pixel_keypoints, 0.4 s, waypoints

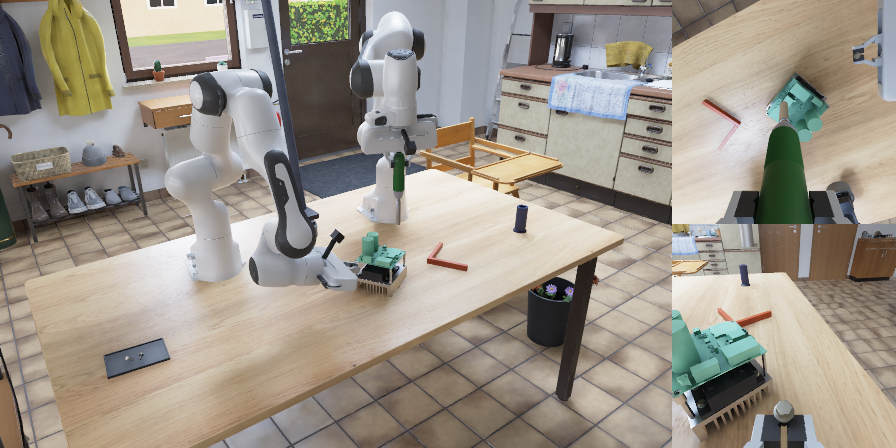R 47 119 1442, 90 1 44, 41 37 -84, 4. L 169 -165 1424, 4 91 42, -98 11 -15, 30. Camera 845, -3 -91 -41

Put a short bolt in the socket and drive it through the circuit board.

R476565500514560502519567497 L533357464529425466536424464
